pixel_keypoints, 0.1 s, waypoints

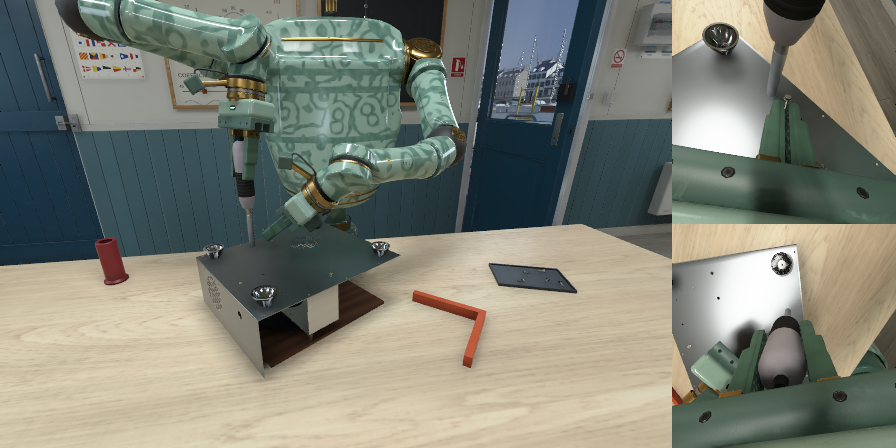R -170 -95 570, -12 97 23, -71 -24 66, 31. L -129 17 619, -74 53 42, 27 -34 90, 2. Base. Camera 364, -1 -94 -35

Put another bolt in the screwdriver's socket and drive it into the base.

R410318500412424504400419493 L481451488440501485436506493 B500500500
